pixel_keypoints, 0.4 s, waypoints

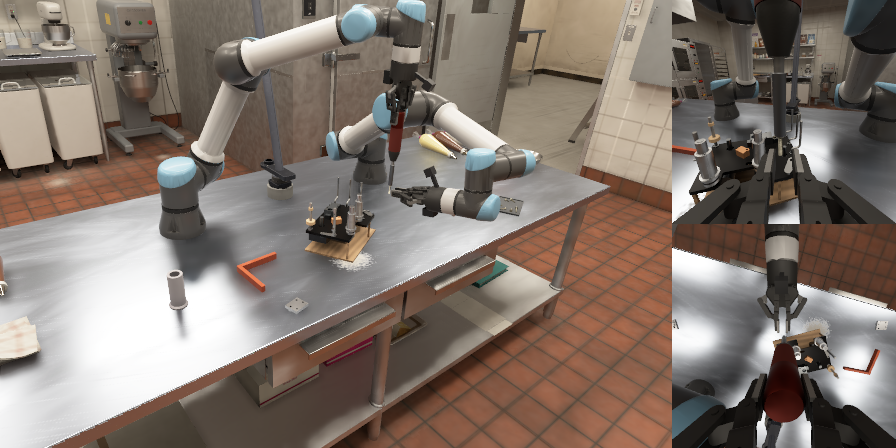R 179 -313 1362, -6 88 48, -60 35 -72, 36. L 199 -95 1457, -80 -19 58, 60 -35 72, 18. Camera 775, 4 -89 -46

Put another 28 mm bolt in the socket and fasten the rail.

R541260502539324493535326512 L609442507575441508571444513
